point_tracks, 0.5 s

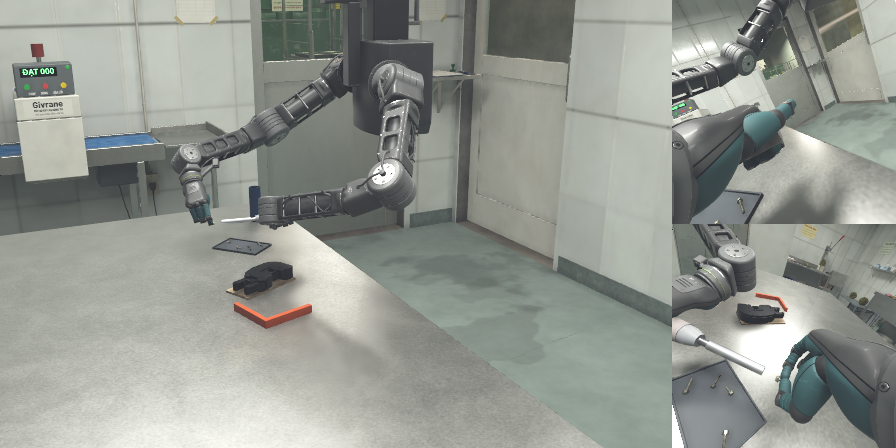R -363 7 2058, 30 93 23, 11 21 -97, 0, tips 18 40 105, 21 53 107, 7 45 63, -10 43 56. L -134 19 2109, 18 68 72, 11 71 -70, 0, tips 66 -95 79, 22 -45 83, 5 -43 78, -12 -42 75. Base. Camera 700, -1 -95 -30
0: (195.6, 186.5, 2.031)
1: (210.0, 224.7, 2.068)
2: (209.5, 226.2, 2.049)
3: (0.018, 0.040, 0.105)
4: (0.021, 0.053, 0.107)
5: (0.007, 0.045, 0.063)
6: (-0.010, 0.043, 0.056)
10: (280.4, 201.3, 2.023)
11: (290.0, 231.9, 2.102)
12: (289.5, 227.1, 2.116)
13: (0.066, -0.095, 0.079)
14: (0.022, -0.045, 0.083)
15: (0.005, -0.043, 0.078)
16: (-0.012, -0.042, 0.075)
base: (0.000, 0.000, 0.000)

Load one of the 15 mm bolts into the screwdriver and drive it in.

0: (195.6, 186.5, 2.031)
1: (209.9, 224.7, 2.068)
2: (209.5, 226.2, 2.048)
3: (0.019, 0.052, 0.099)
4: (0.022, 0.042, 0.099)
6: (-0.010, 0.043, 0.055)
10: (280.4, 201.1, 2.023)
11: (289.8, 231.8, 2.102)
12: (289.4, 227.0, 2.116)
13: (0.065, -0.095, 0.080)
14: (0.022, -0.045, 0.078)
15: (0.005, -0.043, 0.074)
16: (-0.012, -0.042, 0.073)
